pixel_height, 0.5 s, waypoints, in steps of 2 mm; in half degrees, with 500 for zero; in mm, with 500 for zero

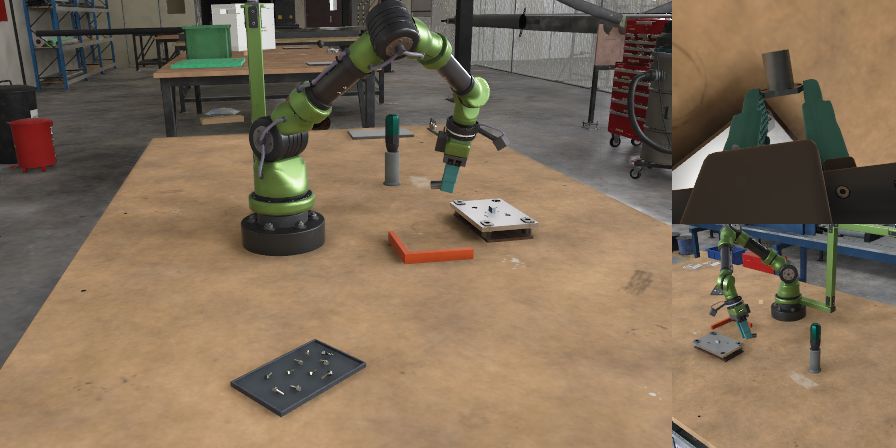R 244 364 1374, -12 94 32, 23 -29 93, 29. Camera 1199, -1 32 95, 100 2 0

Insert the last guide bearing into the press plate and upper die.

R475172429514487437471
